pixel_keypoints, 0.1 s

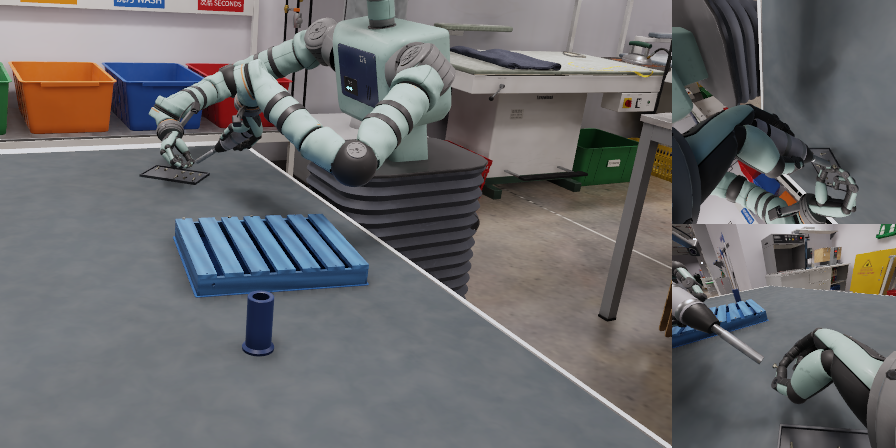R -349 -132 1757, 64 76 -12, -45 25 -86, 0, tips 15 34 90, 16 45 92, 5 37 57. L -239 -189 1688, -75 37 55, -66 -33 -68, 25, tips 13 -18 104, 21 -55 105, 5 -56 106. Base. Camera 567, 9 -93 -35

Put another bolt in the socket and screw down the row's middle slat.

R324360500357414500352416500t500501500i500498500m500500500 L432340500391371503401379497t502474492i498513496m500514494 B500500500
